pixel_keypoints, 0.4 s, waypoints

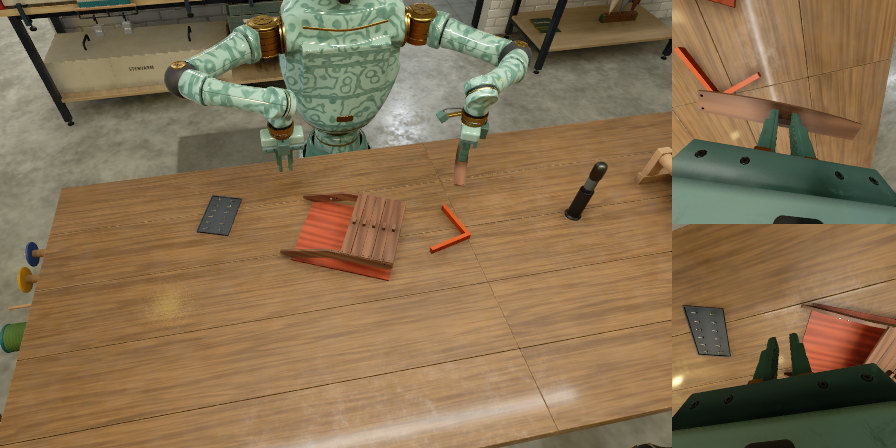R -143 -164 1320, 0 65 76, 99 -13 10, 17. L 366 -200 1342, -1 64 77, 25 -74 62, 17. Base. Camera 1068, 0 -64 -77

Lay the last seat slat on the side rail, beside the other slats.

R445362500442413500455411500 L635345500626392496625398504 B530400500
